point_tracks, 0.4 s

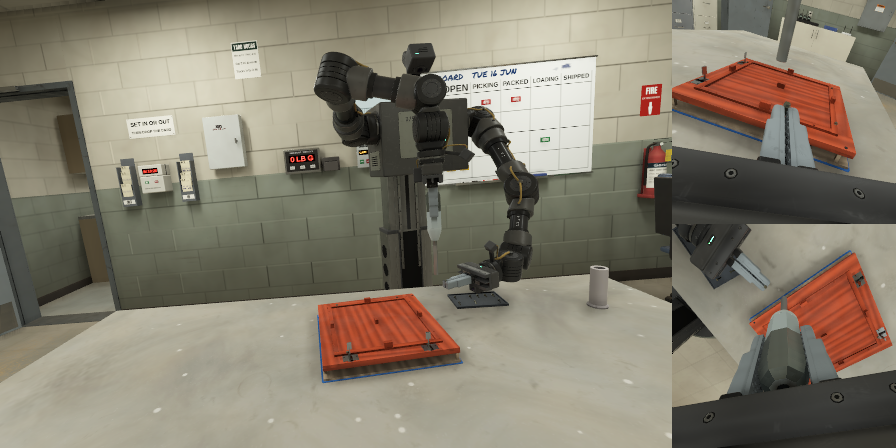R 250 -33 805, 9 98 15, -27 17 -95, 34. L 310 165 864, -94 20 -27, -30 -13 94, 2. Base. Camera 428, -9 -98 -16
0: (430.6, 162.6, 0.786)
1: (432.5, 208.7, 0.830)
2: (433.0, 211.5, 0.779)
10: (483.3, 272.4, 0.897)
11: (445.3, 281.8, 0.874)
12: (450.4, 284.3, 0.854)
base: (0.000, 0.000, 0.000)

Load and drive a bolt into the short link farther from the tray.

0: (440.1, 159.2, 0.808)
1: (441.6, 204.5, 0.847)
2: (442.4, 206.5, 0.806)
10: (483.2, 272.4, 0.897)
11: (445.1, 281.7, 0.875)
12: (450.5, 284.3, 0.853)
